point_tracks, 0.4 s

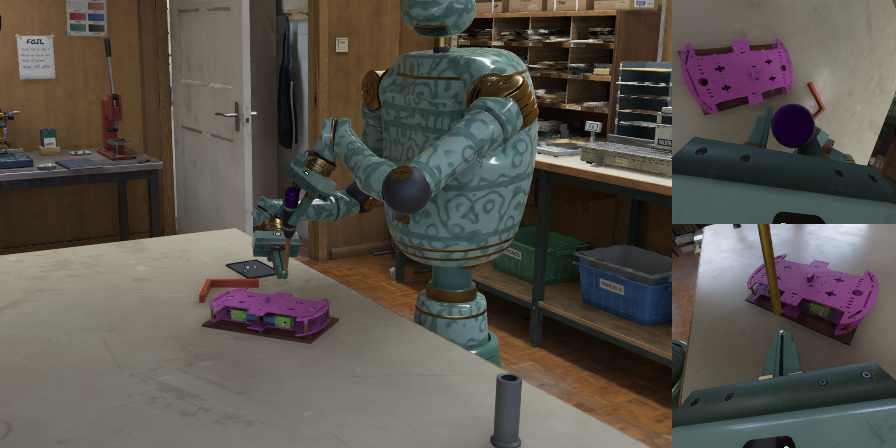R -129 117 1958, 21 70 -68, -95 -2 -31, 2. L -106 -19 1830, -52 83 20, -61 -52 60, 31. Base. Camera 626, 1 -97 -23
0: (273.4, 236.2, 2.040)
1: (285.6, 272.0, 1.961)
2: (276.7, 271.9, 1.954)
10: (315.3, 169.0, 1.806)
11: (281.1, 208.5, 1.845)
12: (294.3, 220.4, 1.814)
base: (0.000, 0.000, 0.000)

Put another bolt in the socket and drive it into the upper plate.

0: (275.2, 237.7, 2.034)
1: (286.8, 272.3, 1.951)
2: (278.5, 272.8, 1.946)
10: (315.4, 168.7, 1.806)
11: (282.4, 209.3, 1.842)
12: (293.1, 218.9, 1.817)
